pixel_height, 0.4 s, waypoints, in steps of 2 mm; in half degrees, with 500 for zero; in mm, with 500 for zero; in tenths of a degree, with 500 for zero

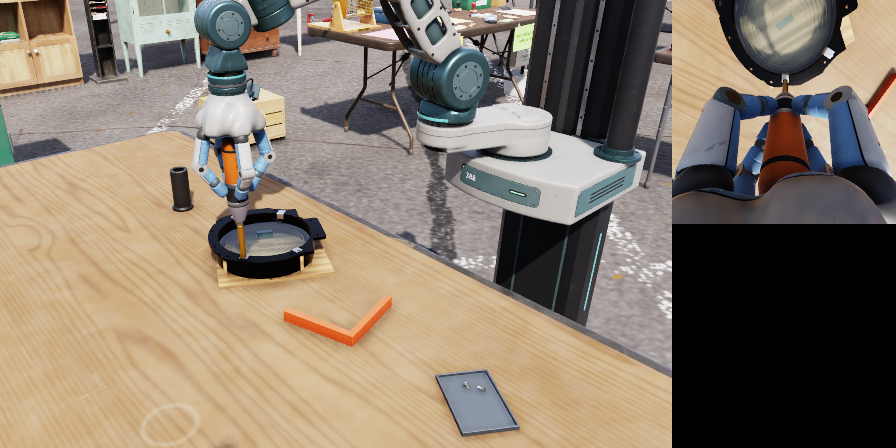R -168 400 940, 0 100 0, 48 0 -88, 28, tips 0 -23 156, 25 0 156, 0 23 157, -22 0 157. Base. Camera 1354, 0 45 89, 100 0 0

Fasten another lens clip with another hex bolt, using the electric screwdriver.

R235182479500500500486t499526485i462498474m494459470r543498467 B500500500
